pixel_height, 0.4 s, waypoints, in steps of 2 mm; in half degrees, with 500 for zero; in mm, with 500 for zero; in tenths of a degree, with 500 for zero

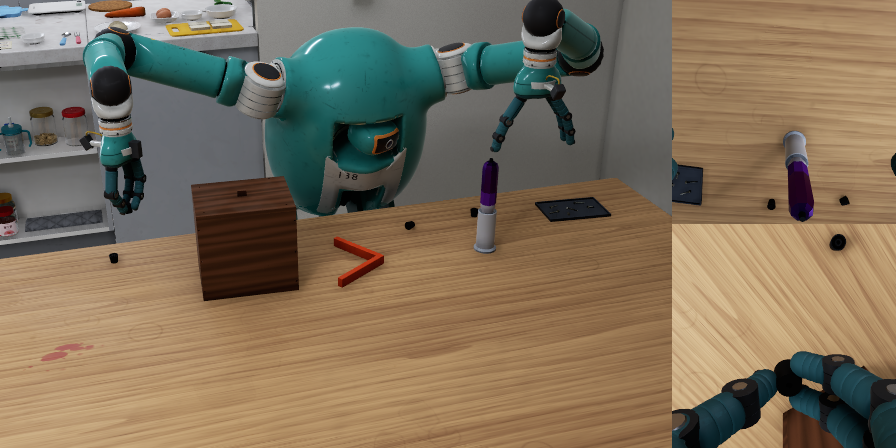R -411 707 1507, 0 100 0, 34 0 94, 6, tips 0 -12 146, 12 12 146, -12 10 147. L 367 601 1548, 1 100 0, -96 1 -27, 126, tips 0 75 145, 12 -74 147, -12 -74 147. Base. Camera 1650, -1 45 89, 100 1 0

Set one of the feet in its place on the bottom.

R176190491500500500494t500506497i500496499m500496498 L532139525
